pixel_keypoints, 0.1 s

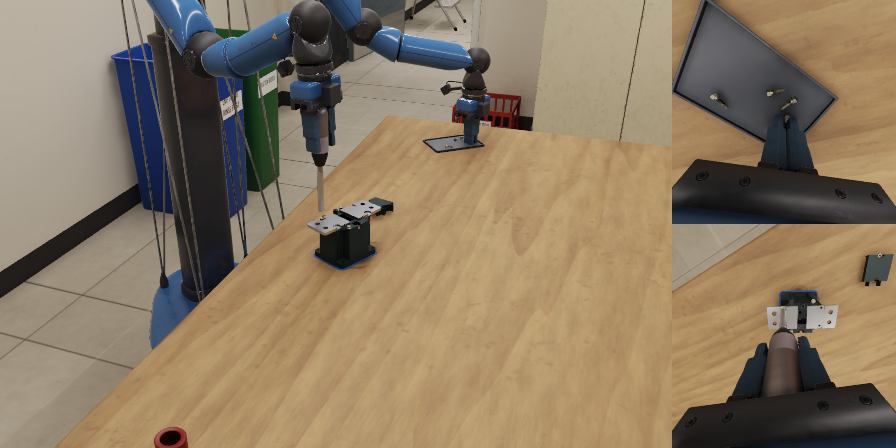R -29 -156 1350, 7 91 42, 61 -37 70, 35. L 385 -243 2025, 2 89 46, 74 -32 60, 5. Base. Camera 737, -2 -89 -46

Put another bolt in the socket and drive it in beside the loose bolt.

R478283500476381502492371498 L636311500634371499631374501 B500500500
